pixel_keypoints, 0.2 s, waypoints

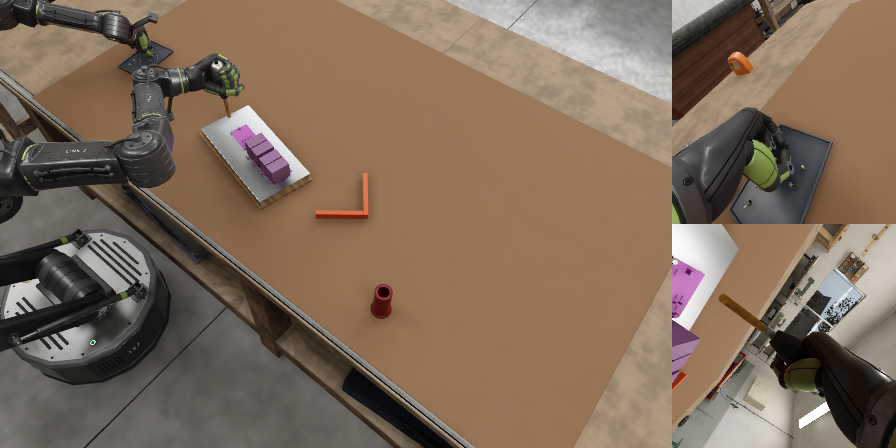R -223 -336 1280, 96 28 -6, 26 -75 61, 0, tips 37 65 102, 20 35 72, 5 34 71, -9 30 67, -20 29 65. L -589 -548 1672, 19 45 88, 29 82 -48, 0, tips 17 -36 106, 18 -58 108, 6 -43 74, -10 -41 65, -21 -39 60. Base. Camera 1863, 0 -54 -84

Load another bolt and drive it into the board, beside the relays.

R362273499407297500410290500t497509494i502508484m500508483r499510483l499510483 L296201501t500499500i500501500m500499500r500500500l500500500 B500500500
